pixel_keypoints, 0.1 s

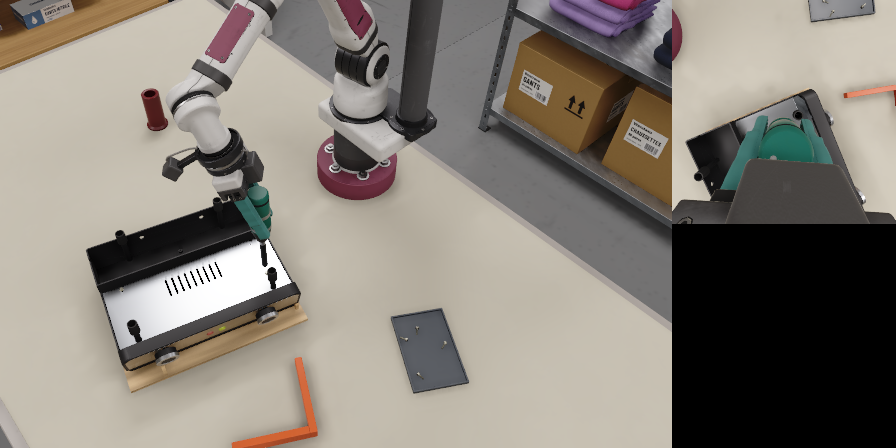R -116 -5 1013, 30 63 72, -3 76 -65, 35. Camera 970, 1 -65 -76

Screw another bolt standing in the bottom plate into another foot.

R396416499428486488427501510
